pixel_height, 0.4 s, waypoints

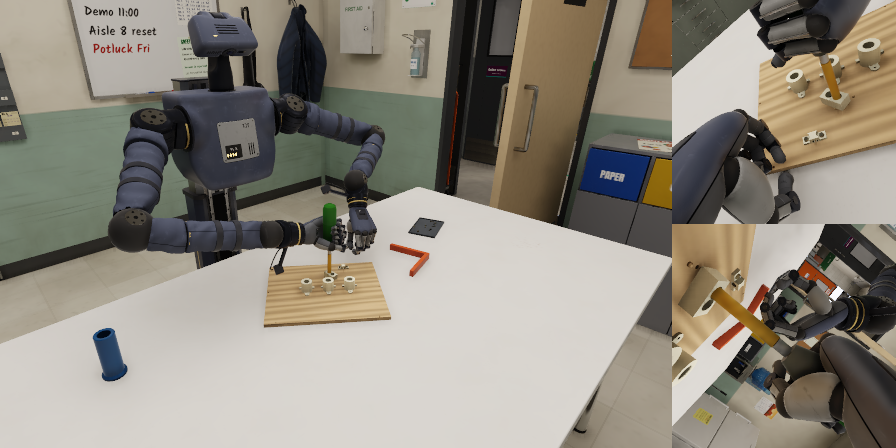R 40 491 980, 96 11 -27, 26 10 96, 0, tips 37 65 102, 19 34 73, 6 33 72, -9 29 69, -21 28 68. L 49 583 1098, -16 99 -6, -33 0 94, 4, tips 18 -33 106, 18 -61 108, 6 -44 74, -10 -40 66, -21 -39 59. Camera 624, 0 41 91, 100 0 0

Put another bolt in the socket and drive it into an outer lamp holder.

R352241133498500505500t498505497i503511482m500509483r499514481l499513478 L352252040500500500499t500500500i500500500m500500500r500500499l500500500
